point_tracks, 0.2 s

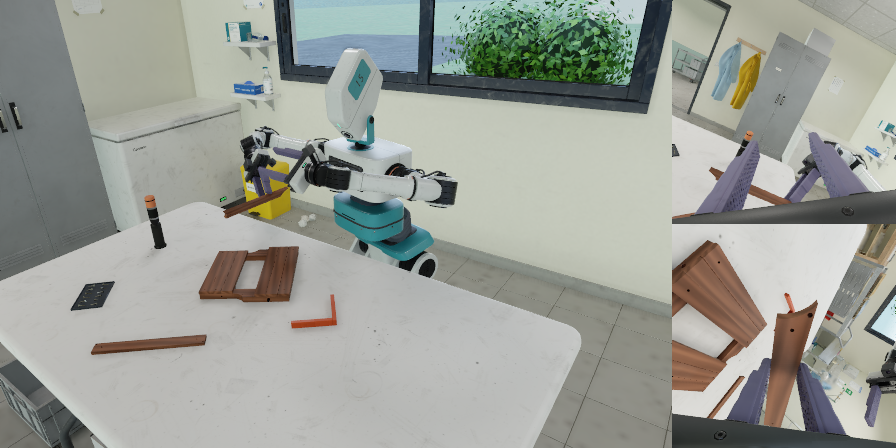R -244 -101 1660, 31 76 -57, 48 -64 -60, 35. L -192 -184 1403, -76 -25 59, 51 -80 31, 66. Base. Camera 875, -4 -90 -44
0: (257.0, 169.6, 1.728)
1: (261.4, 199.2, 1.676)
2: (267.7, 188.5, 1.643)
10: (299.1, 167.7, 1.332)
11: (277.7, 149.1, 1.416)
12: (261.4, 171.5, 1.389)
base: (0.000, 0.000, 0.000)

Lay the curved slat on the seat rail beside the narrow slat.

0: (258.5, 161.5, 1.717)
1: (265.3, 184.3, 1.640)
2: (269.8, 174.6, 1.623)
10: (290.2, 153.4, 1.342)
11: (268.6, 133.3, 1.420)
12: (255.4, 158.7, 1.409)
